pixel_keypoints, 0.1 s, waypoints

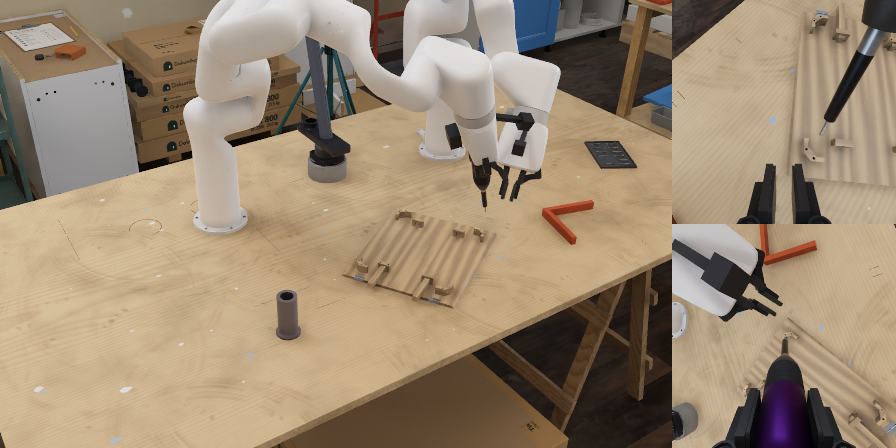R 284 -126 1544, 22 51 83, 19 81 -55, 35. L 380 -76 1709, -26 96 4, -93 -27 25, 12. Camera 983, 0 -84 -54

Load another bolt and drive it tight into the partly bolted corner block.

R649310547646379527649388537 L724356513703431516714436523
